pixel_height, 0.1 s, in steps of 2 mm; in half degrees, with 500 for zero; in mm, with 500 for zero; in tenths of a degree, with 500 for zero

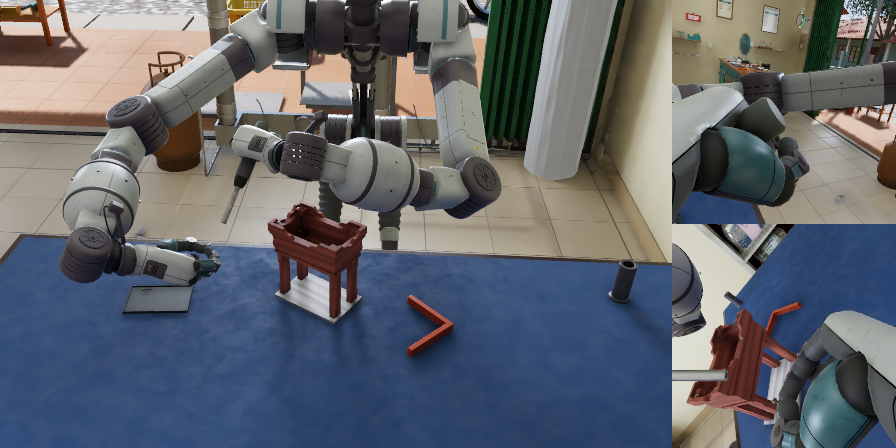R -267 846 1181, 45 30 84, 80 29 -53, 0, tips 25 51 133, 28 66 134, 9 55 83. L -173 720 1374, -6 67 74, 93 30 -20, 0, tips 48 -80 126, 30 -52 80, 8 -50 81. Base. Camera 1803, 0 55 83, 100 0 0

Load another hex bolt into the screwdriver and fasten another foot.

R212246485491497484501t501504499i501496498m500500500 L257153542499500500500t496492494i501494490m500497494 B500500500
